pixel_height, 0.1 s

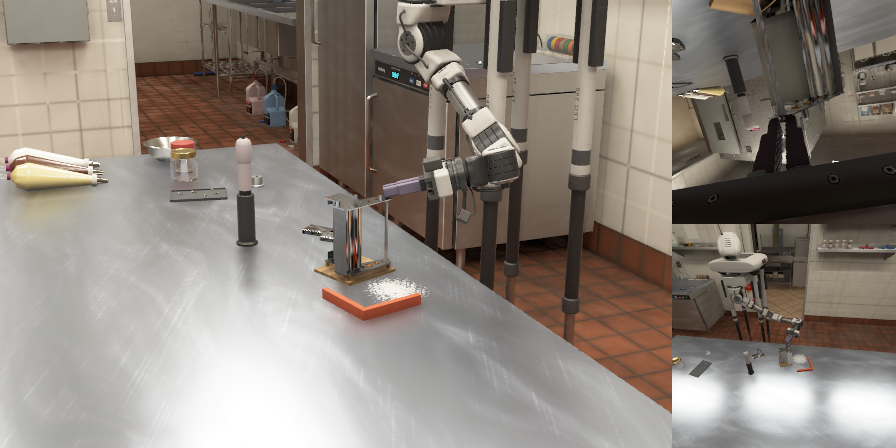R 104 481 1749, -97 24 6, -6 0 -100, 6. Base. Camera 648, 0 30 95, 100 1 0

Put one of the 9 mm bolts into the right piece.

R388190165500500500494 B500500500
